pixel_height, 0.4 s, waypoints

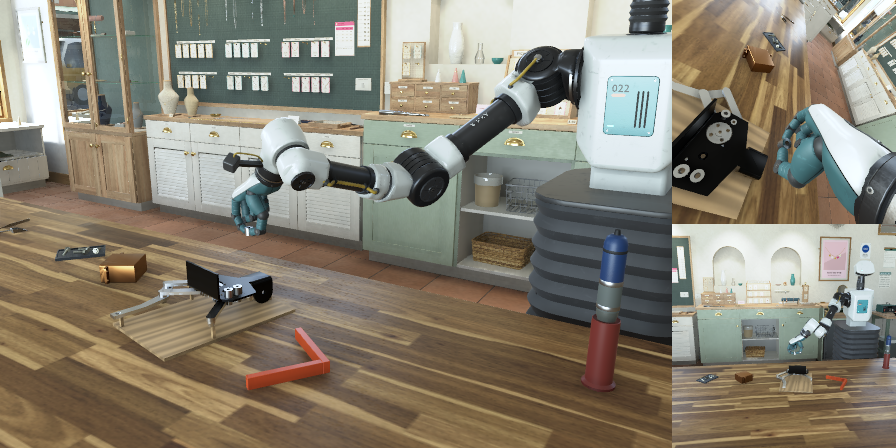R -172 340 1132, 0 100 0, -66 0 75, 4, tips 17 33 106, 19 59 108, 6 45 64, -10 42 58, -21 41 52. Base. Camera 474, 0 27 96, 100 0 0

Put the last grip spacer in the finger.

R250234135500500500496t500501499i501495497m500500500r500499500l500500500 B542443528
